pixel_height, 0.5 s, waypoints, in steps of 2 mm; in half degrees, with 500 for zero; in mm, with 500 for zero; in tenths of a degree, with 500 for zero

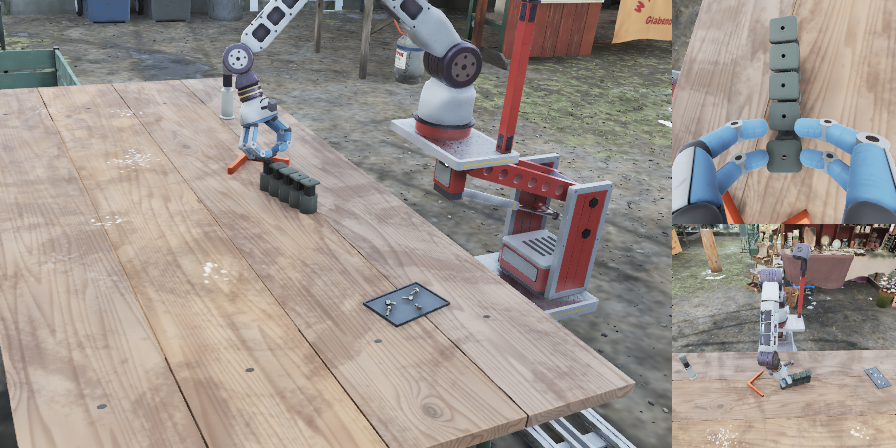R -110 689 1784, 38 90 -21, -72 15 -67, 25, tips 18 -23 129, 18 18 128, -18 24 130, -18 -25 130. Base. Camera 1544, 3 44 90, 100 -7 0

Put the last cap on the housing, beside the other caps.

R272160422500500499501t500500500i500502501m500496498r500504498 B500500500
